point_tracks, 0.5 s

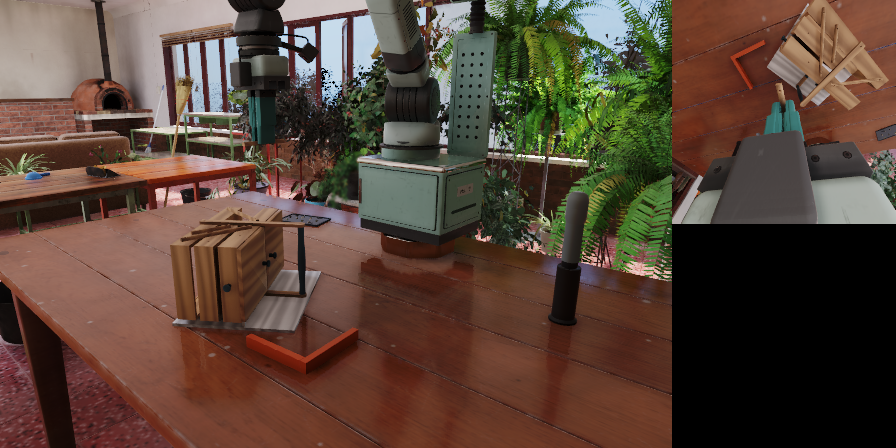R -119 -145 788, 1 96 27, -65 -20 74, 6. Camera 1165, -1 -96 -27
0: (258.6, 57.9, 0.756)
1: (266.8, 135.5, 0.778)
2: (258.2, 134.5, 0.798)

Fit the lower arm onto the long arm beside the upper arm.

0: (217.9, 114.9, 0.798)
1: (225.4, 186.7, 0.823)
2: (220.3, 184.9, 0.838)
